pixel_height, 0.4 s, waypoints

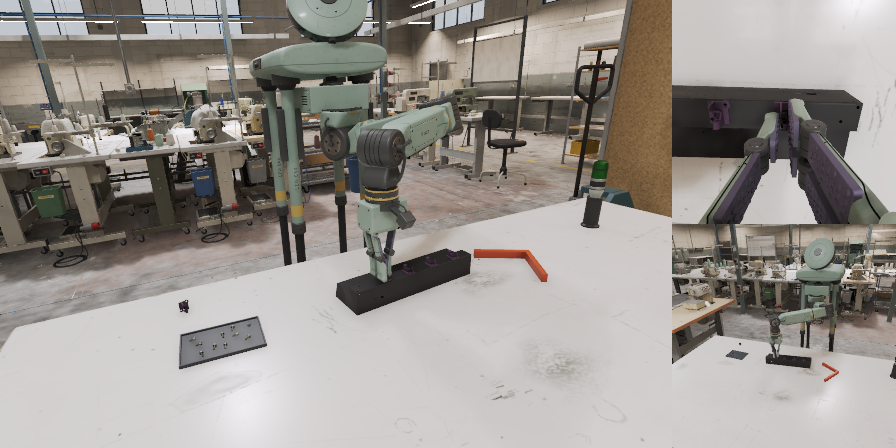R 76 354 696, 0 100 0, -86 0 -50, 8. Base. Camera 429, -2 34 94, 100 6 0

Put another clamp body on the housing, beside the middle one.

R381269072500500500498
